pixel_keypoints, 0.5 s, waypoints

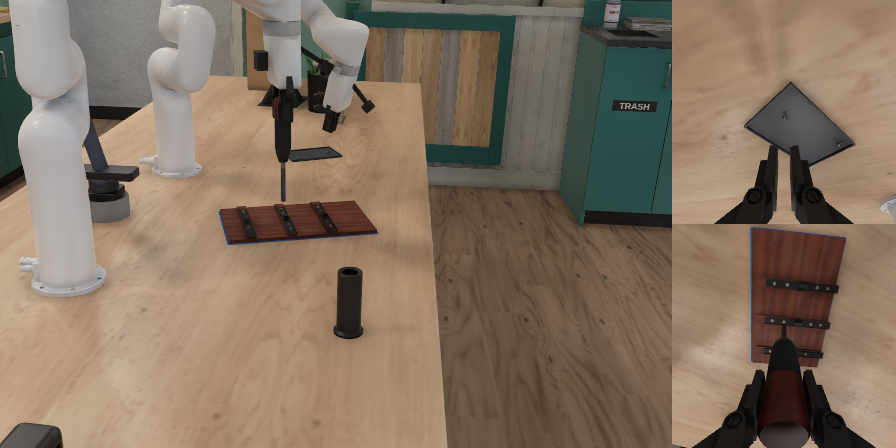R -110 -238 1534, -2 93 37, 32 35 -88, 34. L -14 -283 2074, -24 85 47, -39 35 -85, 11. Camera 593, 2 -93 -37

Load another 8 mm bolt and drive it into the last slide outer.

R446235499445322489448325509
